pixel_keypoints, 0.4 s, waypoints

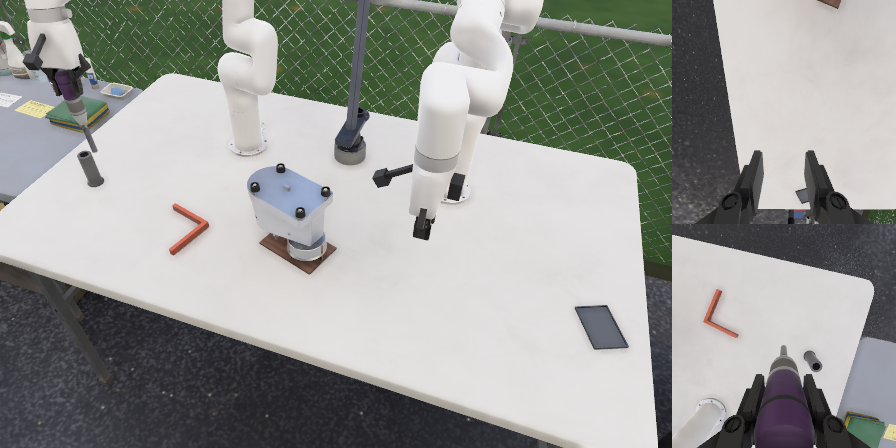R -638 -330 1220, -2 83 56, -99 -10 10, 37. L 173 -6 995, 0 71 71, 34 -66 67, 40. Camera 1010, 0 -71 -71

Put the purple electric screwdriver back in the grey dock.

R204216582221289579214288577 L596422500
